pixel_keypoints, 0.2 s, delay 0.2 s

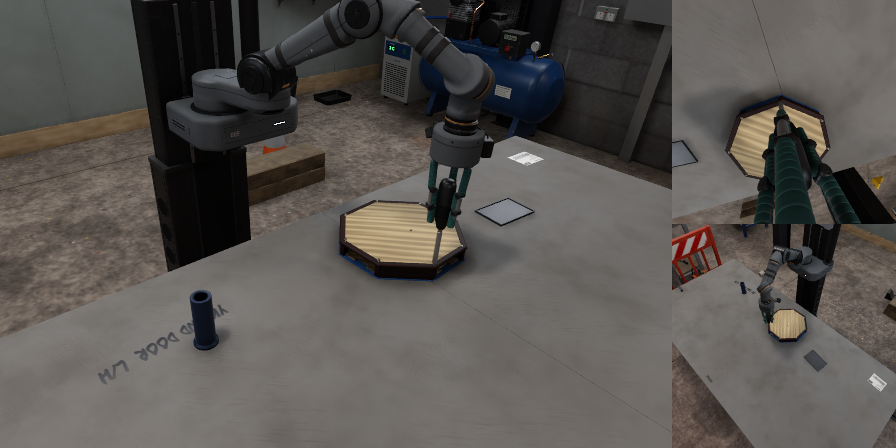R 230 -17 1099, -5 84 54, -40 47 -78, 35. Base. Camera 715, 4 -85 -52

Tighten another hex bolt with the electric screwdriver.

R615415501607482498602498505
